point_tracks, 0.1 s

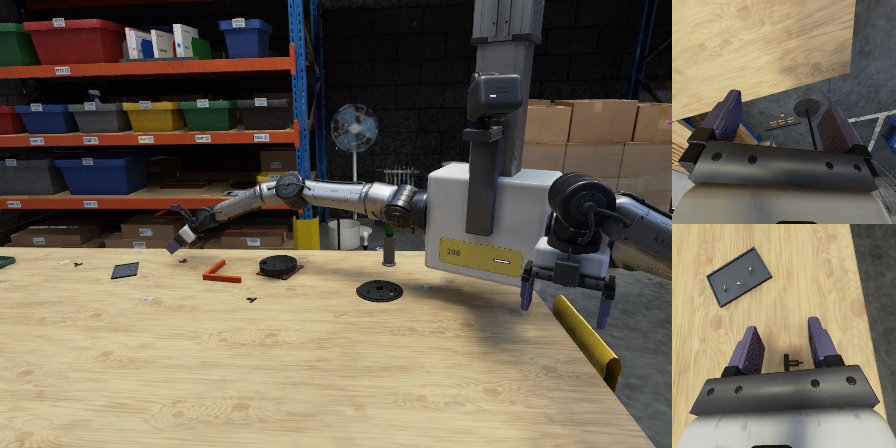R -577 75 1513, -78 58 22, 3 -31 95, 55. L 354 131 662, 2 95 31, 83 15 -53, 94. Base. Camera 583, -3 -95 -31
0: (197.2, 224.6, 1.487)
1: (169.0, 248.0, 1.477)
2: (177.4, 240.5, 1.548)
10: (573.4, 234.1, 0.625)
11: (604.7, 316.4, 0.632)
12: (523.0, 297.6, 0.692)
base: (0.000, 0.000, 0.000)

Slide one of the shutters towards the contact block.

0: (197.3, 225.1, 1.487)
1: (169.1, 248.5, 1.477)
2: (177.5, 241.0, 1.549)
